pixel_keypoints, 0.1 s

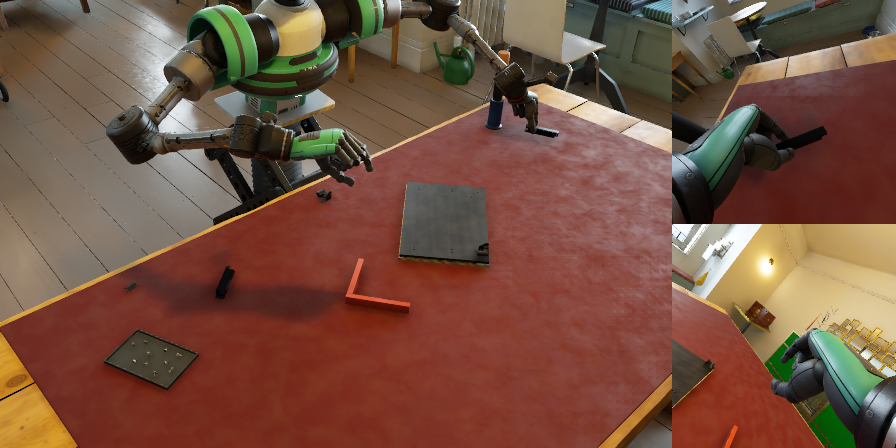R 42 -97 1308, 66 65 36, 75 -54 -38, 18, tips 16 24 124, 15 70 125, 6 44 74, -10 41 66, -21 39 59. L 565 -276 1976, 29 85 45, -39 53 -75, 1, tips 15 -36 125, 16 -60 126, 7 -45 65, -10 -42 57, -21 -41 52. Base. Camera 1720, 0 -82 -58

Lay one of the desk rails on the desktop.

R480355500513431501531412499t500500500i500500500m500500500r500500500l500500500 L689296499695356501696354497t501493497i501508498m500500500r500500500l500500500 B500500500
